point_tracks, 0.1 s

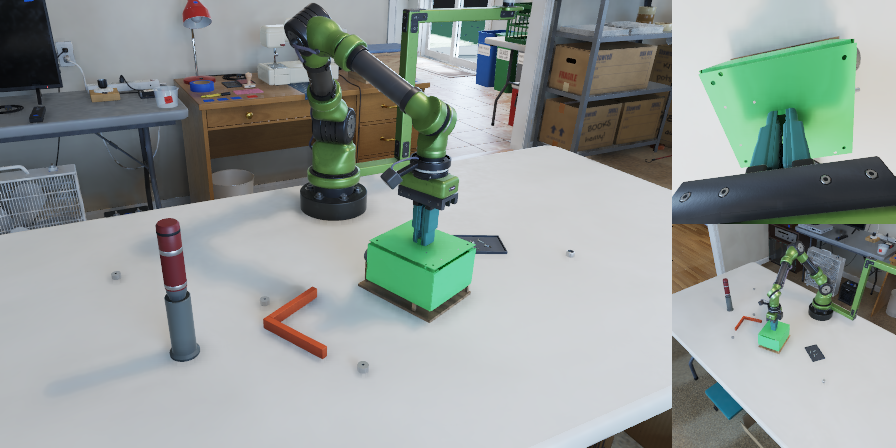R 160 22 1004, -1 90 44, -71 -32 63, 7. Camera 581, 1 -90 -44
0: (428.3, 173.2, 0.952)
1: (429.0, 237.4, 0.996)
2: (416.8, 232.5, 1.013)

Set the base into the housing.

0: (427.9, 173.3, 0.951)
1: (426.9, 237.0, 0.997)
2: (417.9, 233.3, 1.010)
